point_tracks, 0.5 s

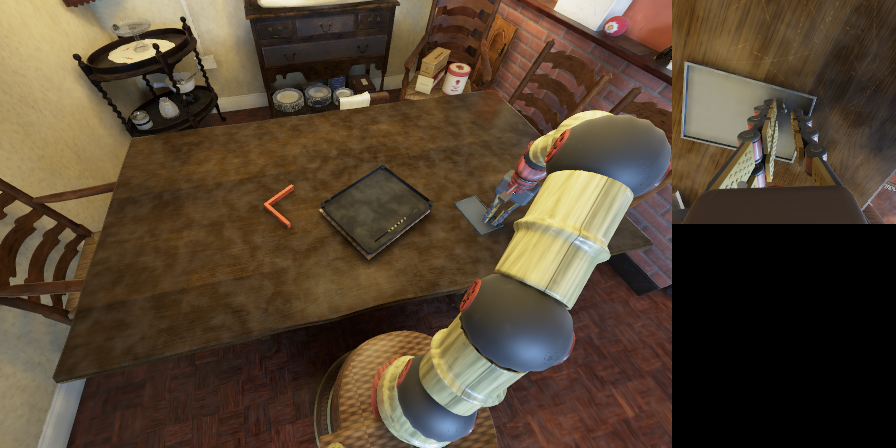R 533 -20 915, 1 57 82, 65 62 -44, 16. Base. Camera 1528, 0 -57 -82
0: (510.9, 193.4, 0.817)
1: (487.5, 213.7, 0.923)
2: (497.2, 220.3, 0.907)
base: (0.000, 0.000, 0.000)

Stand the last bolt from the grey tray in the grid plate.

0: (509.6, 195.2, 0.823)
1: (486.5, 215.1, 0.930)
2: (496.1, 221.6, 0.914)
